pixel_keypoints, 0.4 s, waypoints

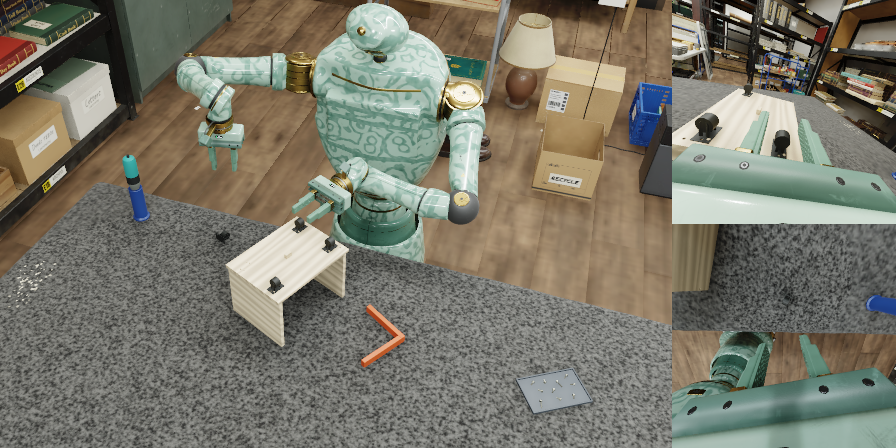R -299 -158 1813, -2 76 65, -100 -7 5, 44. L -82 -27 1703, -67 51 -54, -74 -48 47, 42. Base. Camera 2087, 2 -75 -66

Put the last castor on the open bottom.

R386377512400427518379437503 L521415463481453472501475481 B499500500
